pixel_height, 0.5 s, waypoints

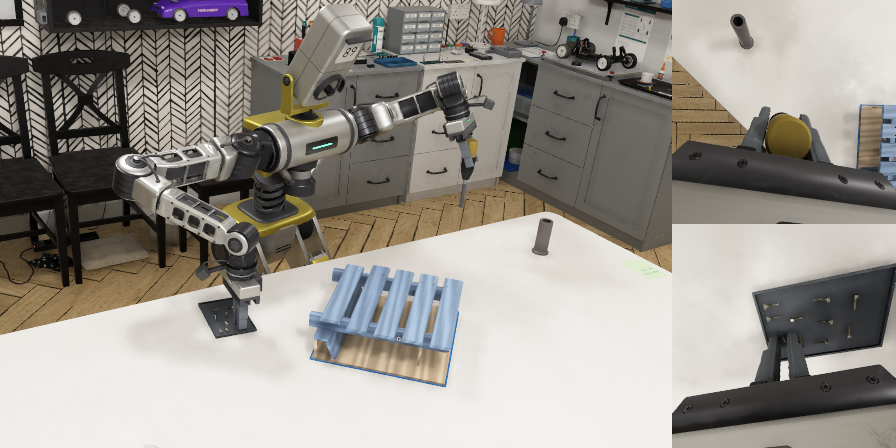R -149 924 1419, 0 100 0, -46 0 89, 11. L 411 659 1863, 38 91 -16, -41 1 -91, 36. Base. Camera 944, 3 42 90, 100 -7 0

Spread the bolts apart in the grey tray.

R239316032500500500500 L470159286500500500490 B500500500
